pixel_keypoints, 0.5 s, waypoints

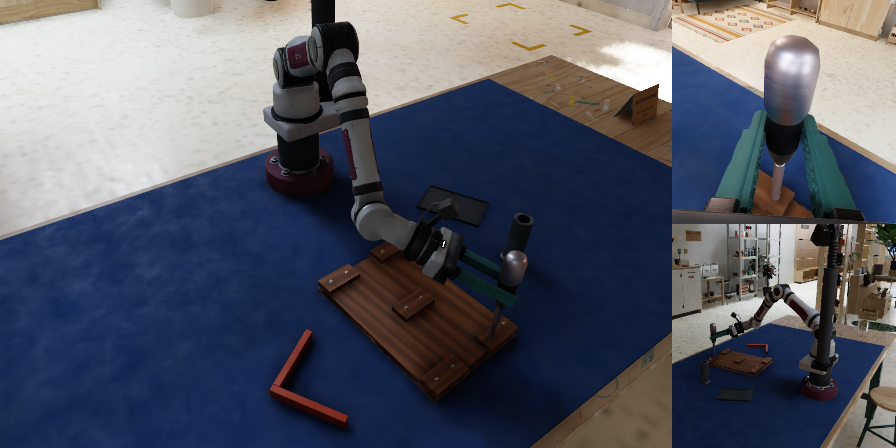R 273 104 792, 88 47 -3, -35 61 -71, 29. Camera 741, 1 -76 -65

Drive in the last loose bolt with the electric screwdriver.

R606534513673584498672595523
